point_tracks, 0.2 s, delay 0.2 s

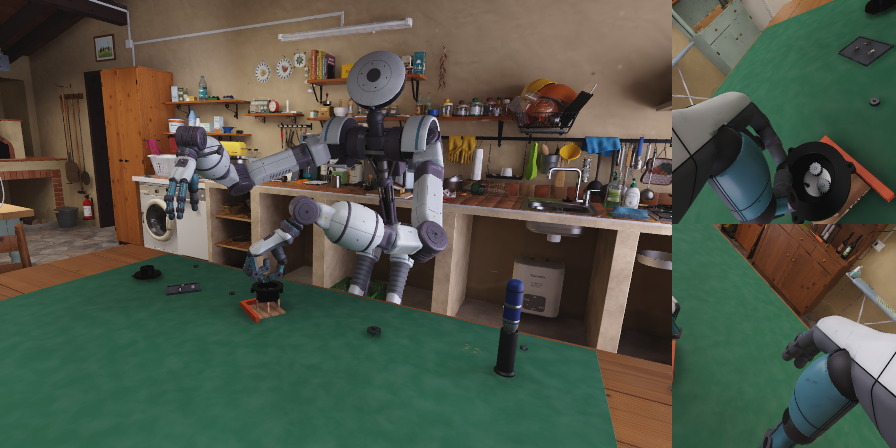R -478 -46 1236, -3 98 21, -7 21 -98, 116, tips 21 -10 153, 34 126 154, 9 127 154. L -217 175 1187, -2 98 21, 95 -4 31, 3, tips 25 -41 133, 27 -73 135, 8 -56 78. Base. Camera 531, 2 -98 -21
0: (182.7, 170.6, 1.210)
1: (193.8, 205.0, 1.302)
2: (174.6, 212.4, 1.169)
3: (0.021, -0.010, 0.153)
4: (0.034, 0.126, 0.154)
5: (0.009, 0.127, 0.154)
10: (263.3, 242.1, 1.162)
11: (267.7, 279.8, 1.190)
12: (260.0, 280.5, 1.183)
13: (0.025, -0.041, 0.133)
14: (0.027, -0.073, 0.135)
15: (0.008, -0.056, 0.078)
base: (0.000, 0.000, 0.000)

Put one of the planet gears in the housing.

0: (182.7, 170.6, 1.210)
1: (193.8, 205.1, 1.302)
2: (174.6, 212.5, 1.169)
3: (0.022, -0.011, 0.152)
5: (0.009, 0.126, 0.154)
10: (265.5, 247.0, 1.180)
11: (269.4, 284.0, 1.209)
12: (262.9, 284.6, 1.202)
13: (0.025, -0.047, 0.131)
14: (0.028, -0.067, 0.132)
15: (0.008, -0.055, 0.079)
